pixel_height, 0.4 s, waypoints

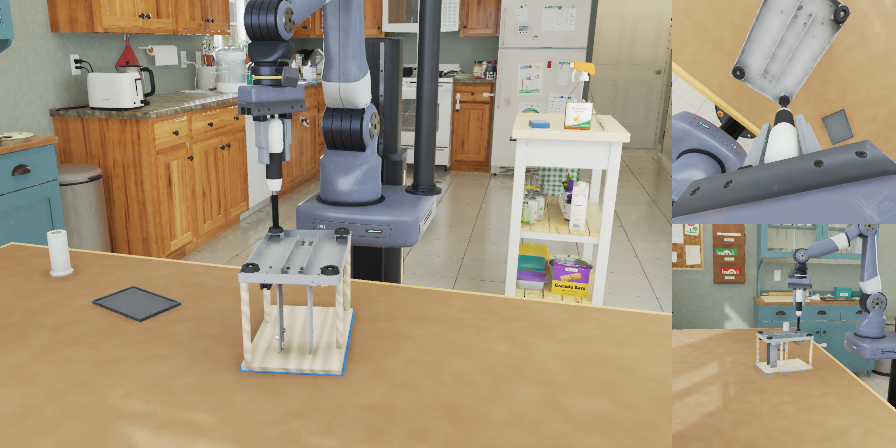R -109 185 1071, 0 100 -1, -72 0 -69, 34. Base. Camera 484, 0 28 96, 100 0 0

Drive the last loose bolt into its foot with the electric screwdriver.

R273157294501500500466 B500500500
